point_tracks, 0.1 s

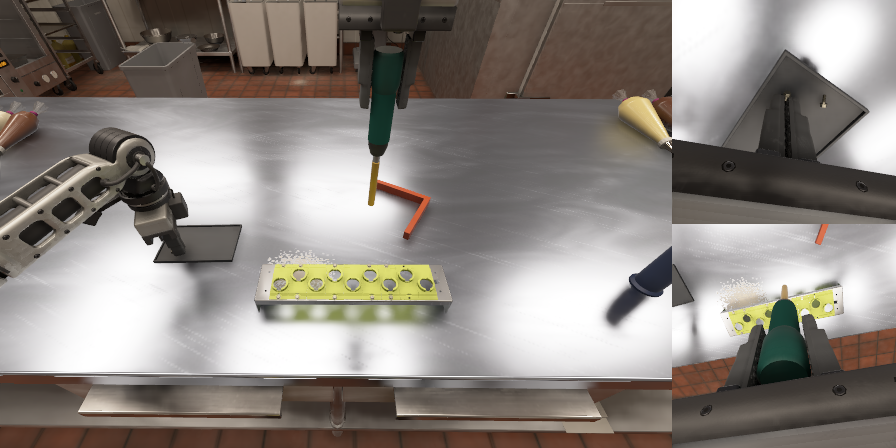R 58 -155 360, -1 69 72, 100 1 0, 34. L -305 45 574, 0 71 71, -39 -65 65, 2. Base. Head 0 45. Camera 452, 0 -71 -71
0: (398.4, -35.9, 0.273)
1: (360.2, 94.9, 0.360)
2: (405.0, 95.2, 0.360)
10: (149.6, 198.8, 0.489)
11: (176.8, 242.3, 0.581)
12: (177.2, 250.4, 0.567)
base: (0.000, 0.000, 0.000)
head: (0.002, 0.784)

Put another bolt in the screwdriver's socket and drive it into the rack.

0: (398.4, -37.1, 0.273)
1: (364.1, 94.2, 0.359)
2: (401.0, 94.4, 0.359)
10: (149.4, 198.3, 0.488)
11: (176.5, 241.4, 0.581)
12: (177.0, 250.5, 0.565)
